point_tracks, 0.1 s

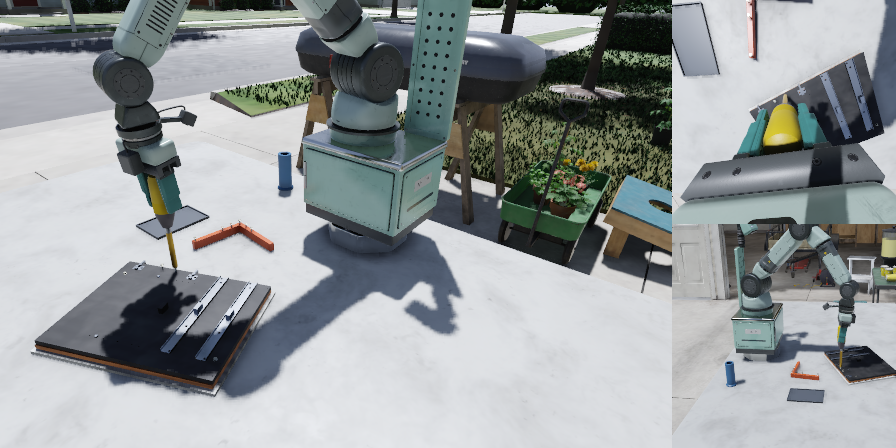R -315 -42 777, 4 81 58, 86 27 -44, 40. Camera 527, 3 -88 -48
0: (143.0, 139.7, 0.707)
1: (152.3, 196.3, 0.790)
2: (174.3, 204.3, 0.764)

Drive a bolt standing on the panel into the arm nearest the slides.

0: (143.0, 139.7, 0.707)
1: (154.1, 196.9, 0.788)
2: (172.4, 203.6, 0.766)
